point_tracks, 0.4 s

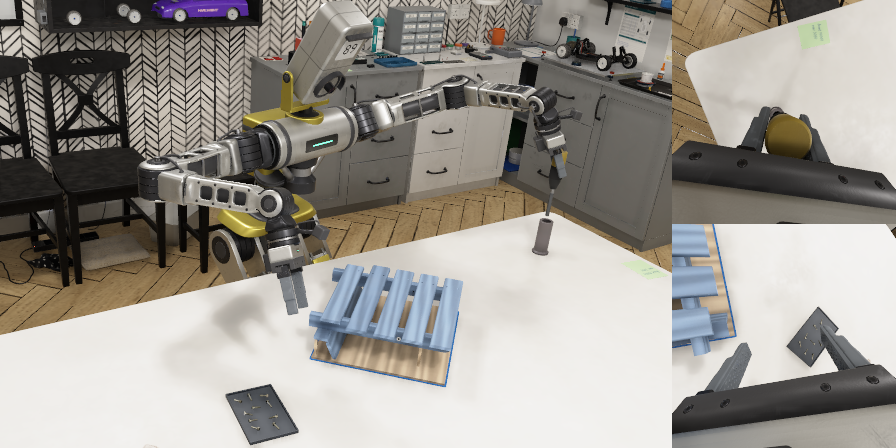R -77 162 1472, 21 98 -2, -15 2 -99, 91. L 619 -149 2044, 35 85 40, 0 42 -91, 36. Base. Camera 944, 7 -90 -42
0: (283.8, 245.3, 1.474)
1: (301.7, 300.9, 1.527)
2: (290.6, 307.8, 1.417)
10: (548.5, 130.1, 1.997)
11: (561.4, 172.7, 2.019)
12: (555.8, 165.5, 2.070)
base: (0.000, 0.000, 0.000)

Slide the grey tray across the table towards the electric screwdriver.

0: (257.8, 275.2, 1.434)
1: (292.9, 329.8, 1.472)
2: (241.6, 343.3, 1.388)
10: (546.2, 125.8, 2.016)
11: (558.2, 168.9, 2.020)
12: (554.5, 166.0, 2.065)
